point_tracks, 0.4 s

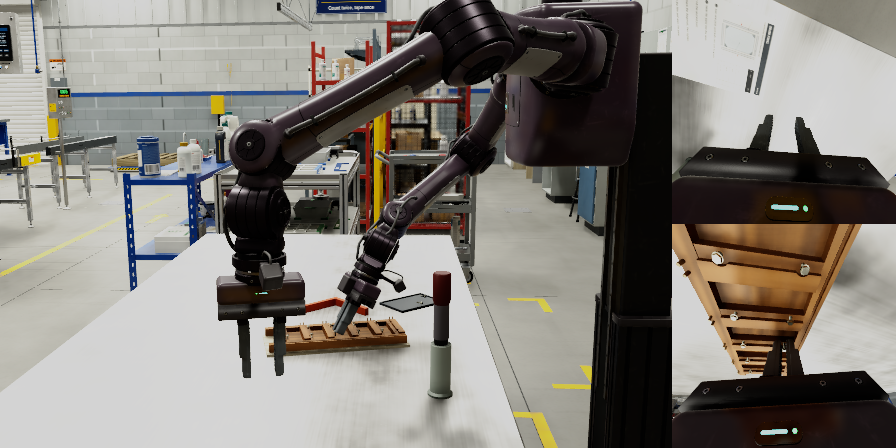R 9 234 1612, -45 89 -1, 38 18 -91, 6. L -96 187 943, 1 98 19, -98 4 -17, 31. Base. Camera 1336, -1 -98 -19
0: (362.8, 279.2, 1.613)
1: (336.6, 325.0, 1.624)
2: (341.1, 328.6, 1.600)
10: (259.0, 277.0, 0.920)
11: (242.4, 366.7, 0.938)
12: (281.2, 363.7, 0.947)
base: (0.000, 0.000, 0.000)

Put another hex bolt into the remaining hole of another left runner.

0: (362.7, 280.2, 1.613)
1: (335.4, 324.9, 1.631)
2: (342.2, 330.7, 1.593)
10: (259.0, 276.9, 0.921)
11: (242.4, 366.5, 0.939)
12: (281.2, 363.5, 0.947)
